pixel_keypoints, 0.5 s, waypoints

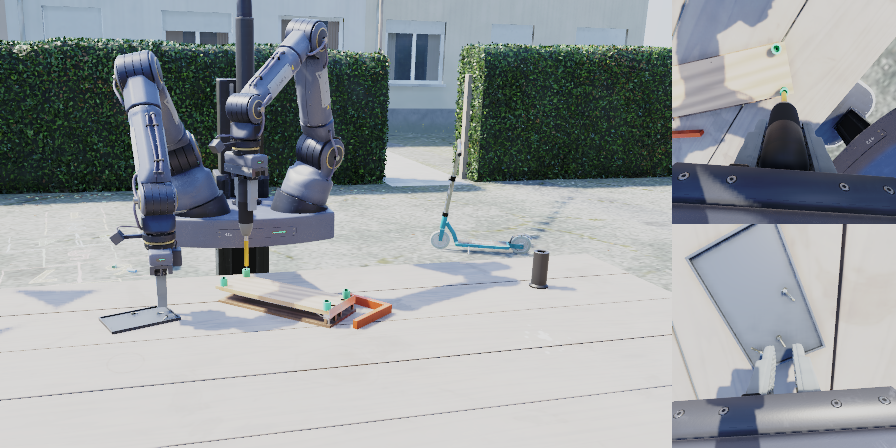R -381 165 1431, -2 97 23, -29 -23 93, 18. L -213 -48 1554, -2 97 24, -69 -18 70, 36. Base. Camera 538, 2 -97 -23

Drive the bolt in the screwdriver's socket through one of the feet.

R324532500 L409398501405471497415474505 B500500500
